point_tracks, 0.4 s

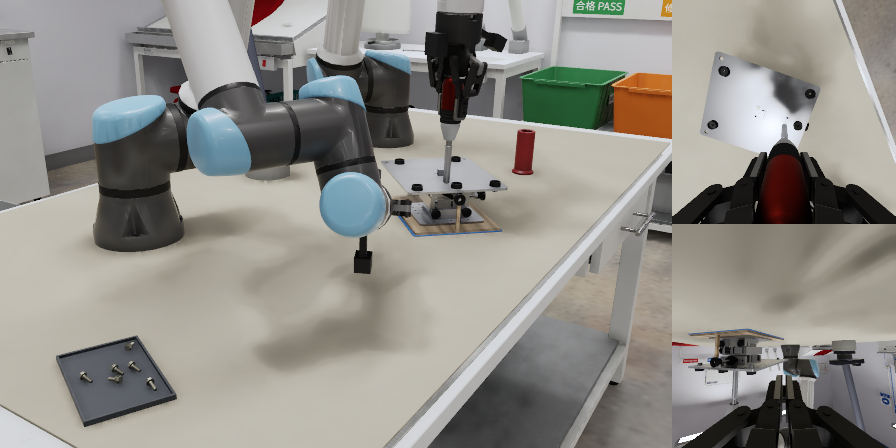R 58 -28 1099, 14 -3 99, -99 -7 14, 3. L 197 -203 1186, -2 93 36, 47 33 -82, 38. Camera 433, 0 -94 -34
0: (364.3, 205.0, 0.980)
1: (379.5, 205.4, 1.097)
2: (365.0, 204.4, 1.101)
10: (457.2, 29.8, 1.142)
11: (462.1, 106.2, 1.162)
12: (441.2, 99.7, 1.209)

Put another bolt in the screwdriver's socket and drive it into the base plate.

0: (367.6, 206.4, 0.987)
1: (381.9, 204.5, 1.104)
2: (369.2, 203.8, 1.107)
10: (457.1, 32.1, 1.144)
11: (460.2, 107.8, 1.167)
12: (442.9, 102.5, 1.206)
